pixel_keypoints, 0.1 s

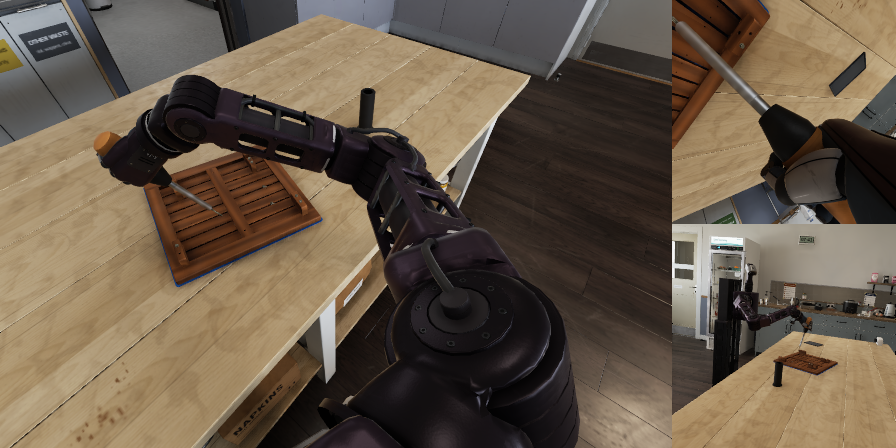R -332 -108 516, -71 -34 62, -43 90 -1, 0, tips 31 51 88, 16 30 67, 5 25 65, -7 21 62, -18 23 63. Base. Head -51 50. Camera 1299, 0 -64 -77

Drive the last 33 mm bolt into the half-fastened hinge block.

R317432473288391469281408464t498510494i500507476m500514482r498513480l498512473 B500500500
